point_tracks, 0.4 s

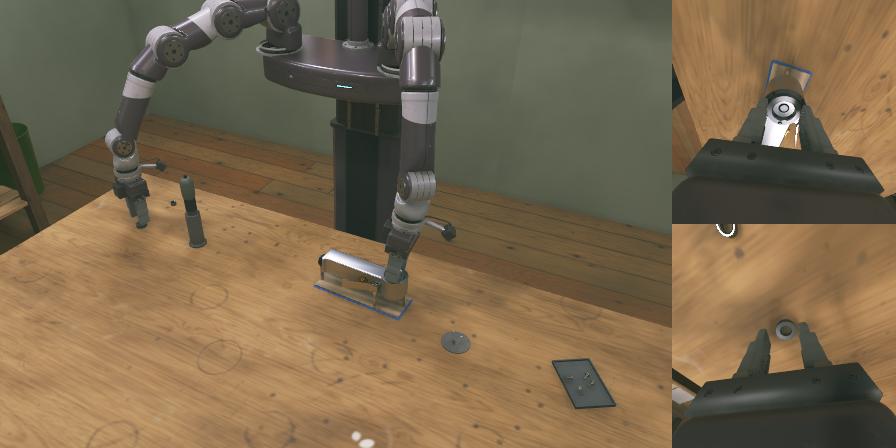R -553 -24 1515, 1 83 56, 70 40 -60, 42. L 133 101 1196, -12 80 59, -42 50 -76, 45. Base. Camera 861, -1 -83 -56
0: (128.8, 177.0, 1.448)
1: (133.3, 210.1, 1.534)
2: (143.7, 218.6, 1.497)
10: (405.5, 225.6, 1.125)
11: (390.1, 277.0, 1.171)
12: (399.8, 260.4, 1.221)
base: (0.000, 0.000, 0.000)

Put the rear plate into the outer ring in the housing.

0: (128.8, 177.0, 1.448)
1: (133.3, 210.1, 1.534)
2: (143.8, 218.6, 1.497)
10: (399.4, 224.9, 1.131)
11: (389.6, 276.4, 1.177)
12: (397.9, 262.4, 1.219)
